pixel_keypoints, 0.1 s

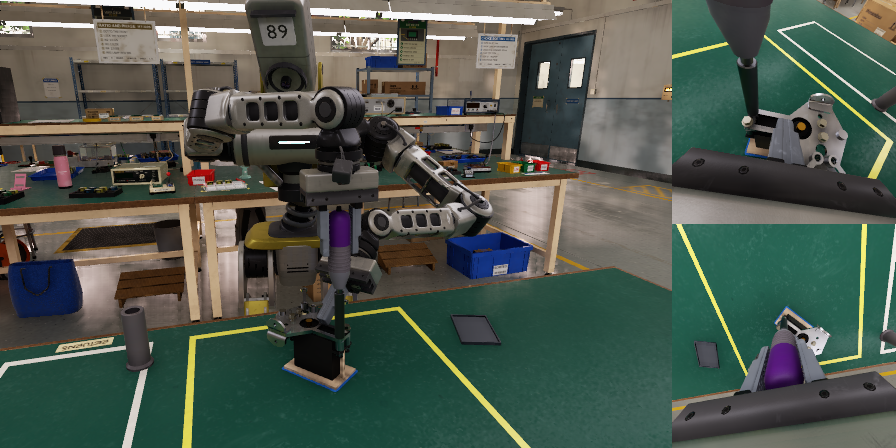R 5 35 686, 1 96 28, -96 9 -26, 36. L -19 162 772, -44 76 -48, -83 -14 54, 0. Base. Camera 1234, -1 -96 -28

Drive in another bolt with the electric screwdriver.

R503426502516536500489541504 L517560501485640504494644504 B500500500
